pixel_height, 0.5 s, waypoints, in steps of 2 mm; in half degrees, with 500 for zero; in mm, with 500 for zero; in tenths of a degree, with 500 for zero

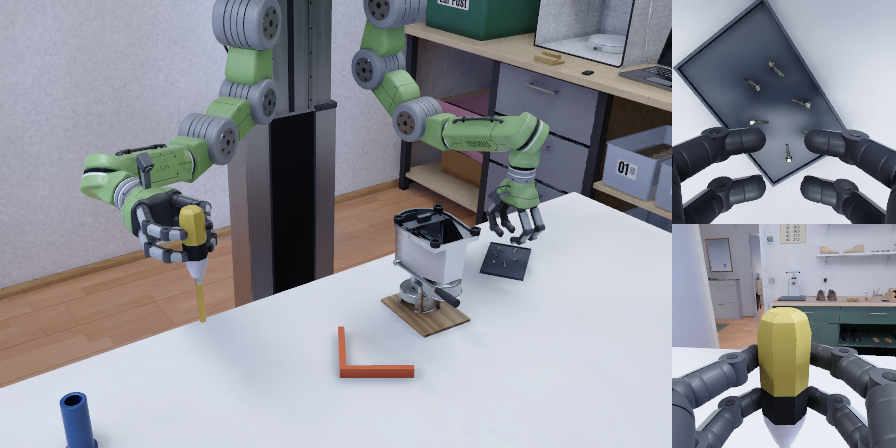R -198 508 952, 68 6 -73, -73 0 -69, 26, tips 18 -21 146, 18 22 146, -18 21 146, -18 -21 146. L 415 791 1507, -1 100 -1, -56 0 83, 24, tips 18 20 131, 18 -20 131, -18 -20 130, -18 20 130. Base. Camera 1597, 1 45 89, 100 -1 0

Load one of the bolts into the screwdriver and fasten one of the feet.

R320185571500470500485t500533482i500454471m500454470r500545472 L509240399501502500501t500500500i500500500m500500500r500500500 B500500500
